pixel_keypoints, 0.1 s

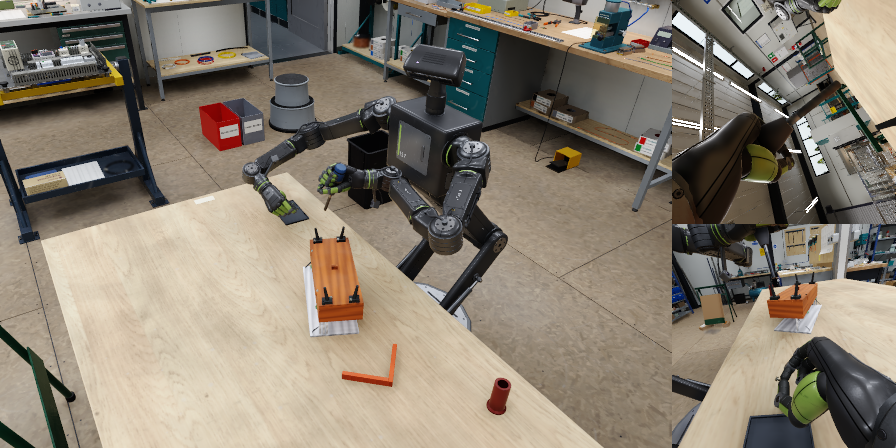R -145 -44 1917, 72 58 38, 17 40 -90, 0, tips 18 39 106, 19 52 108, 7 45 63, -10 43 56, -22 42 51. L -43 -102 1584, -70 42 -58, 71 53 -47, 0, tips 16 -43 124, 17 -52 123, 6 -42 78, -10 -38 74, -23 -36 72. Base. Camera 1103, 2 -83 -56

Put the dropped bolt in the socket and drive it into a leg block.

R435450508460479495460482495t500503498i501497497m500500501r500500500l500500500 L509425515483447517479442517t502486495i502512495m500499496r500498491l502498488 B500500500
